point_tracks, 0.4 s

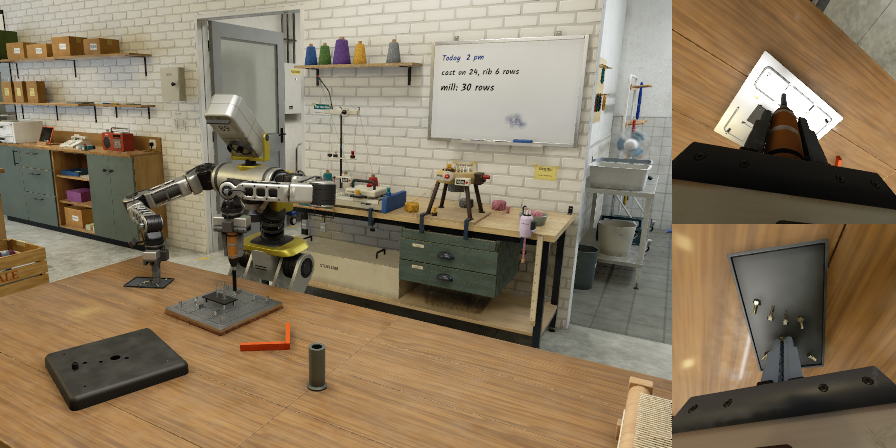R -640 202 1921, -1 97 23, 1 -23 97, 3. L -332 92 1740, 0 97 24, 98 5 -19, 36. Base. Camera 666, 0 -97 -24
0: (153.6, 247.1, 1.894)
1: (154.9, 280.5, 1.910)
2: (157.0, 278.4, 1.932)
10: (230.9, 215.4, 1.712)
11: (240.6, 252.0, 1.735)
12: (224.4, 251.0, 1.745)
base: (0.000, 0.000, 0.000)

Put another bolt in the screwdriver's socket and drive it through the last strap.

0: (153.7, 247.5, 1.895)
1: (155.2, 280.8, 1.912)
2: (157.1, 278.9, 1.932)
10: (230.2, 215.4, 1.712)
11: (234.7, 251.7, 1.739)
12: (228.9, 251.3, 1.743)
